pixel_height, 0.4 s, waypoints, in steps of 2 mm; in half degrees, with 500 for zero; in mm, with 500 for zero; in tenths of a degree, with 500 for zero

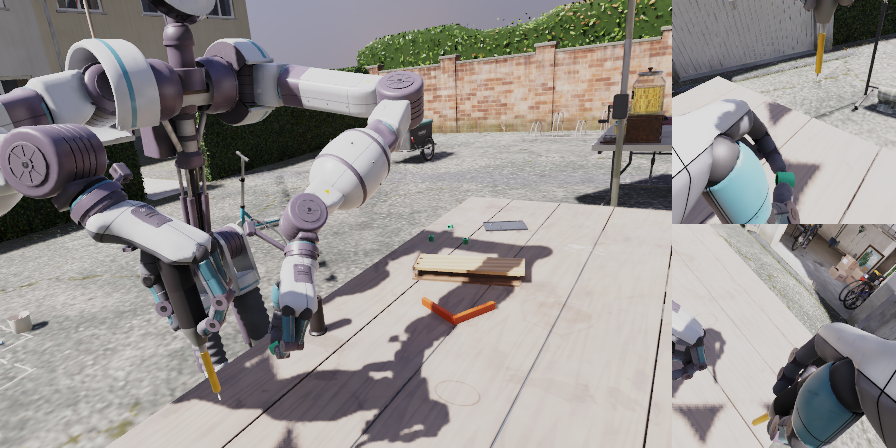R -219 272 513, 0 100 0, 97 0 -22, 25, tips 23 35 153, 34 79 153, 9 82 153. L -151 443 678, -36 92 -13, -34 0 94, 4, tips 25 -39 133, 27 -72 136, 9 -55 81. Base. Camera 1352, -3 31 95, 99 11 0

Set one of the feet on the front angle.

R191315541500500500485t501527491i498491498m500488496 L314347460510503470496t500497499i500503499m500501501 B500500500
